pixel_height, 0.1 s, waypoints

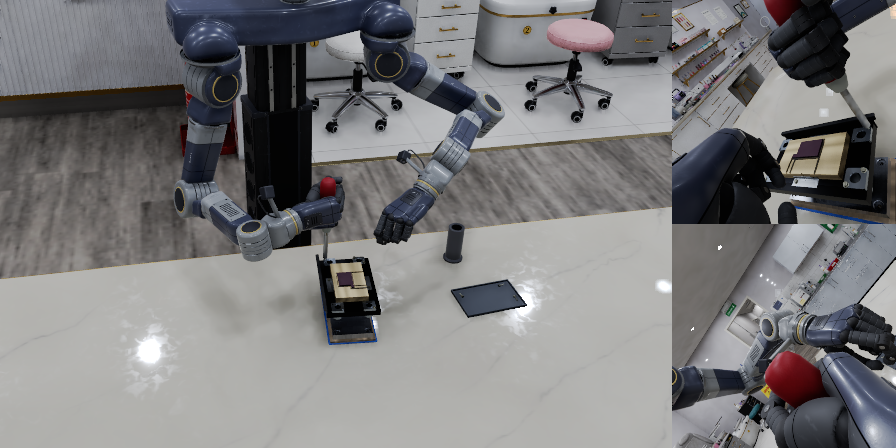R 17 893 1451, 29 -10 95, 95 -7 -30, 0, tips 35 63 103, 20 36 71, 6 36 68, -9 32 63, -22 31 60. L 138 998 1365, -21 96 -20, 69 29 67, 6, tips 18 -32 107, 18 -62 108, 6 -43 74, -10 -40 66, -21 -39 59. Base. Camera 1149, 1 57 82, 100 -2 0

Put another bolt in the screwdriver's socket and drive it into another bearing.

R334184253501500500500t499502499i502510484m499509488r499511491l500509488 L388245151500500500501t500501500i500500500m500500500r500500500l500501499 B500499500
